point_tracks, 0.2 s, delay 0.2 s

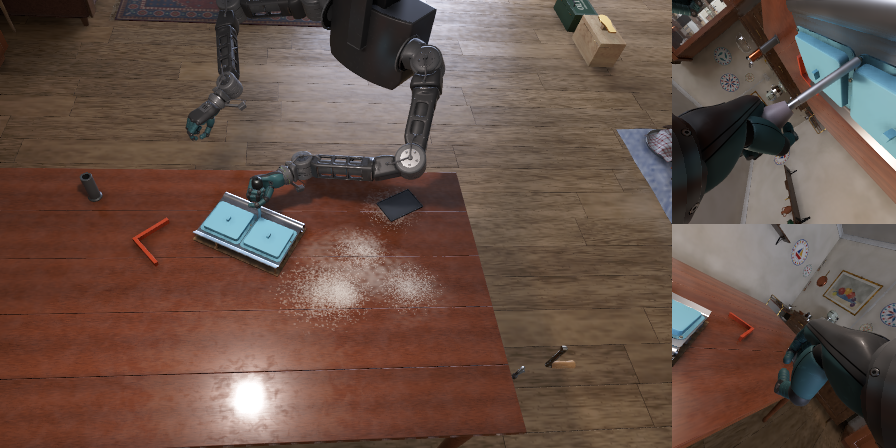R -488 -297 1755, -35 78 52, -57 26 -78, 3, tips 17 34 106, 18 60 108, 6 43 74, -10 40 66. L -264 -57 1569, -28 79 -54, 96 24 -15, 0, tips 36 -63 103, 20 -35 71, 6 -34 70, -9 -31 65. Base. Camera 1419, 8 -59 -80
0: (204.0, 108.5, 1.692)
1: (199.2, 138.6, 1.763)
2: (194.2, 139.4, 1.746)
3: (0.017, 0.034, 0.106)
4: (0.018, 0.060, 0.108)
5: (0.006, 0.043, 0.074)
6: (-0.010, 0.040, 0.066)
10: (265.1, 177.0, 1.634)
11: (254.4, 205.9, 1.568)
12: (248.5, 204.4, 1.571)
13: (0.036, -0.063, 0.103)
14: (0.020, -0.035, 0.071)
15: (0.006, -0.034, 0.070)
16: (-0.009, -0.031, 0.065)
base: (0.000, 0.000, 0.000)

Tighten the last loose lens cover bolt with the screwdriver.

0: (203.9, 108.5, 1.692)
1: (199.2, 138.6, 1.763)
2: (194.2, 139.4, 1.746)
3: (0.017, 0.035, 0.106)
4: (0.018, 0.059, 0.108)
5: (0.006, 0.044, 0.074)
10: (265.5, 177.3, 1.635)
11: (254.9, 206.2, 1.568)
12: (248.9, 204.7, 1.571)
13: (0.034, -0.065, 0.102)
14: (0.021, -0.044, 0.056)
15: (0.005, -0.045, 0.060)
16: (-0.010, -0.041, 0.053)
